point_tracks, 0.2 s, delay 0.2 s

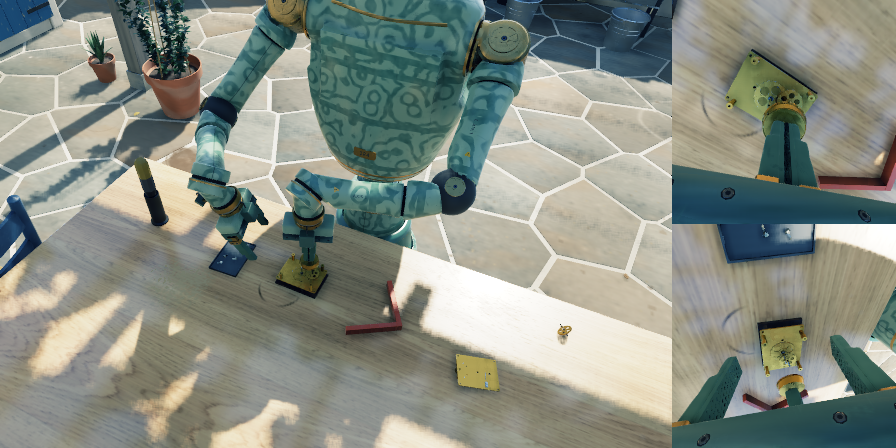R -187 33 1136, 35 59 72, 19 -80 57, 90. L -63 73 1136, -3 69 73, 100 7 -3, 3. Base. Camera 983, 3 -69 -72
0: (230.1, 205.7, 1.050)
1: (249.4, 256.6, 1.105)
2: (262.5, 218.5, 1.167)
10: (307.6, 218.8, 1.049)
11: (312.9, 254.2, 1.136)
12: (303.4, 253.5, 1.137)
base: (0.000, 0.000, 0.000)

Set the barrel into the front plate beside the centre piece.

0: (230.3, 205.7, 1.049)
1: (249.5, 256.6, 1.105)
2: (262.6, 218.5, 1.167)
10: (307.8, 218.8, 1.049)
11: (312.5, 254.2, 1.136)
12: (304.1, 253.5, 1.136)
base: (0.001, -0.049, 0.000)
